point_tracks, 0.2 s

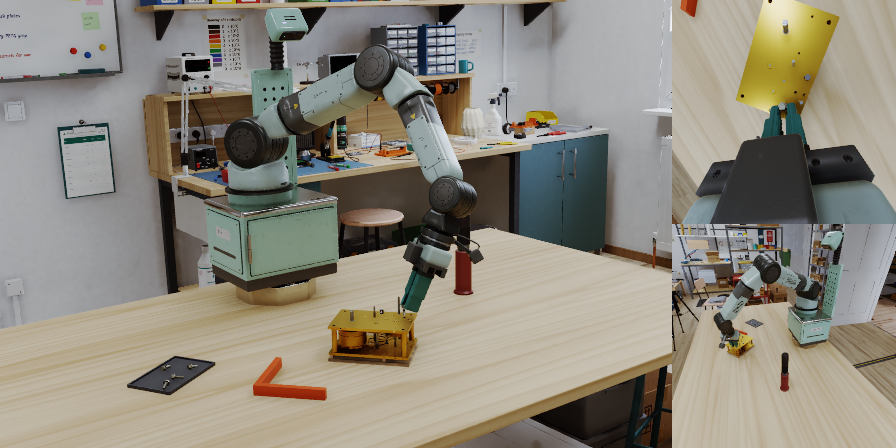R 147 156 1630, -35 93 10, -26 -20 94, 11. Camera 624, -4 -97 -23
0: (432.3, 245.7, 1.617)
1: (412.5, 304.8, 1.615)
2: (407.2, 300.2, 1.644)

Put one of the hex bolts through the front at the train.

0: (431.7, 247.7, 1.620)
1: (412.0, 306.3, 1.621)
2: (408.5, 303.5, 1.640)
